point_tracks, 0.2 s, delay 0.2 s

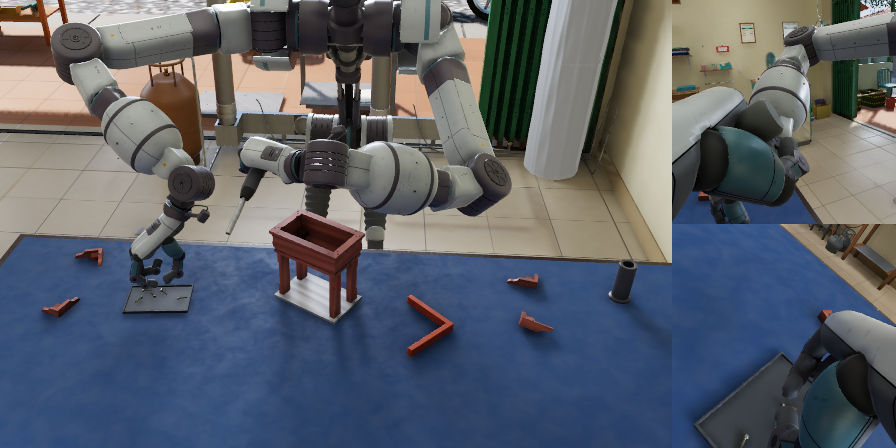R -405 140 1607, 8 87 48, -92 24 -30, 2, tips 24 42 133, 27 75 135, 9 54 93. L -170 -111 1503, -25 31 92, 90 43 10, 0, tips 47 -80 125, 30 -52 80, 8 -50 80. Base. Camera 1803, 0 -83 -55
0: (149.7, 238.5, 1.550)
1: (165.0, 281.9, 1.610)
2: (155.6, 284.4, 1.604)
3: (0.024, 0.042, 0.133)
4: (0.027, 0.075, 0.135)
5: (0.009, 0.054, 0.093)
10: (265.3, 149.4, 1.392)
11: (260.7, 173.8, 1.504)
12: (252.3, 169.8, 1.502)
13: (0.047, -0.080, 0.125)
14: (0.030, -0.052, 0.080)
15: (0.008, -0.050, 0.080)
base: (0.000, 0.000, 0.000)

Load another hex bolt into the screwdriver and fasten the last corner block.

0: (144.4, 240.0, 1.540)
1: (162.2, 281.2, 1.608)
2: (152.9, 284.8, 1.600)
3: (0.025, 0.043, 0.133)
4: (0.027, 0.074, 0.135)
5: (0.009, 0.054, 0.092)
10: (266.8, 144.9, 1.384)
11: (262.2, 170.1, 1.495)
12: (253.7, 166.0, 1.493)
13: (0.044, -0.092, 0.116)
14: (0.031, -0.056, 0.069)
15: (0.007, -0.051, 0.076)
